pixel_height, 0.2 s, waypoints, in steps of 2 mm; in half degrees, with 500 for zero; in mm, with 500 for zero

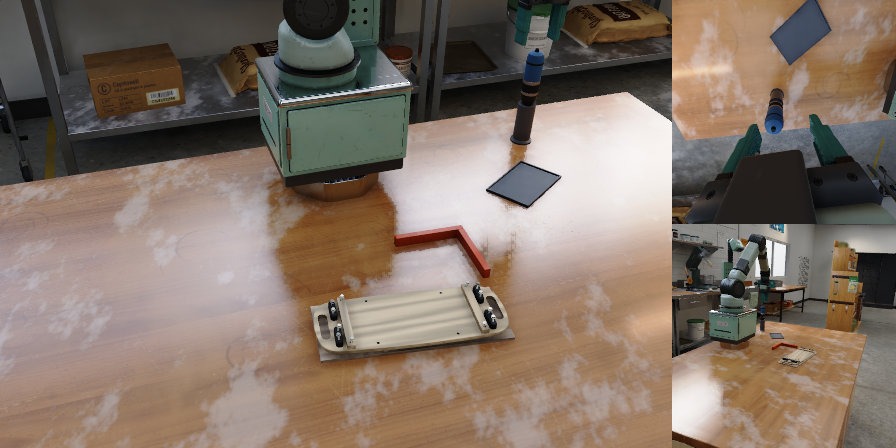R 416 521 1365, -2 100 -2, -93 -2 -38, 70. Camera 1541, 0 59 81, 100 0 0

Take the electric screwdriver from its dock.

R540033508502503498500
